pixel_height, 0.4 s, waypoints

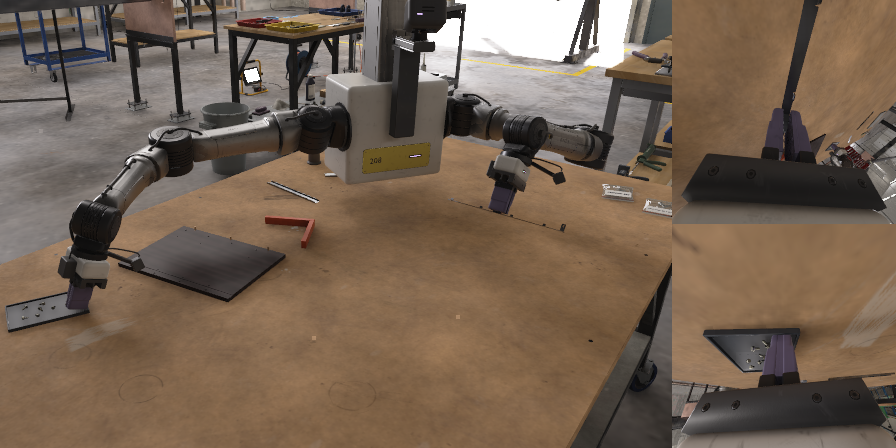R -508 684 1051, -28 93 -24, 67 1 -74, 0. L 369 539 1239, -31 86 -40, -53 -50 -68, 7. Base. Camera 705, 1 43 90, 100 -2 0

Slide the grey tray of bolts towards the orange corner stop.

R107314007502490496501 L499205165500500500493 B500500500
